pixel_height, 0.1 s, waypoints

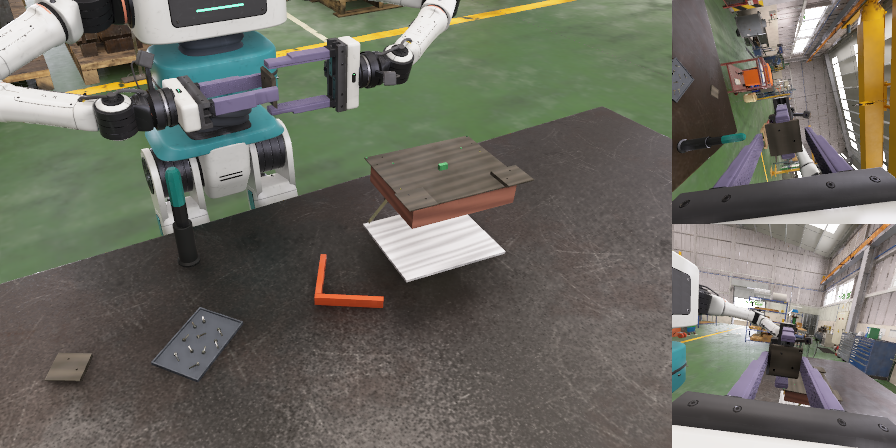R -130 430 999, 89 0 46, 46 0 -89, 58. L -114 433 1006, -89 -1 -45, 1 -100 2, 76. Base. Camera 802, 0 59 81, 100 0 0

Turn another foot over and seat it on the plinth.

R263086372500500501491 L272086369500500500460 B500500500
